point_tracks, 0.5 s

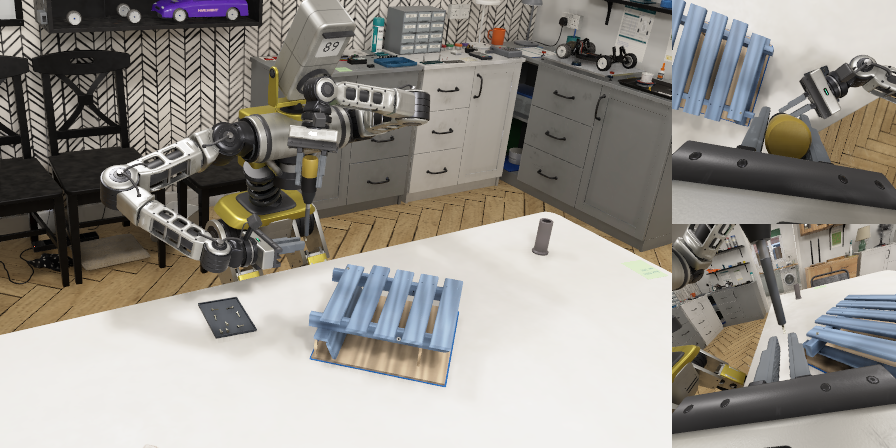R -92 47 1744, 83 -11 55, 55 39 -74, 12. L -62 -96 1679, -12 99 1, -99 -12 11, 36. Base. Camera 944, 7 -90 -42
0: (250.9, 249.4, 1.678)
1: (292.6, 240.0, 1.756)
2: (299.6, 245.6, 1.732)
10: (314.2, 128.2, 1.678)
11: (295.6, 179.2, 1.682)
12: (319.9, 182.1, 1.676)
base: (0.000, 0.000, 0.000)

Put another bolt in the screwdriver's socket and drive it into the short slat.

0: (227.9, 244.3, 1.644)
1: (267.3, 251.2, 1.734)
2: (273.4, 257.1, 1.711)
10: (344.3, 138.9, 1.679)
11: (339.9, 192.4, 1.675)
12: (358.6, 190.7, 1.691)
